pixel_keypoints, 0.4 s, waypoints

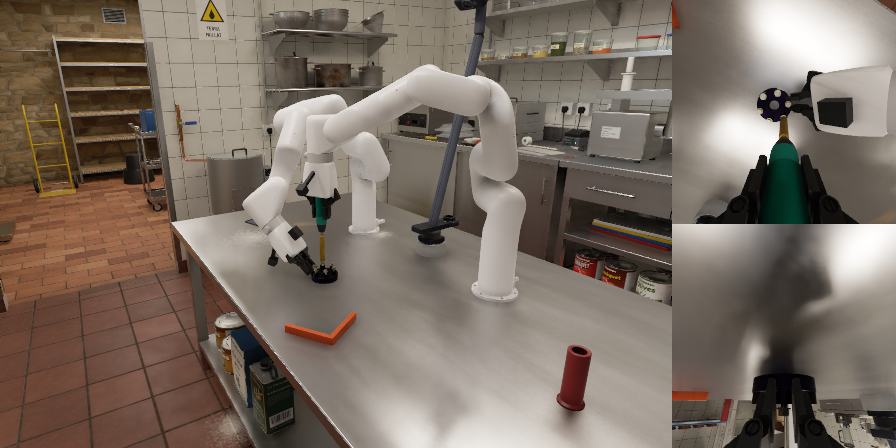R -90 130 1379, 65 76 -1, 36 -29 88, 16. L -45 -42 1339, 1 95 30, -84 -15 52, 33. Camera 584, -2 -95 -31

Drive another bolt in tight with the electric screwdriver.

R446517500469561505472558495 L484422501482479494488480507
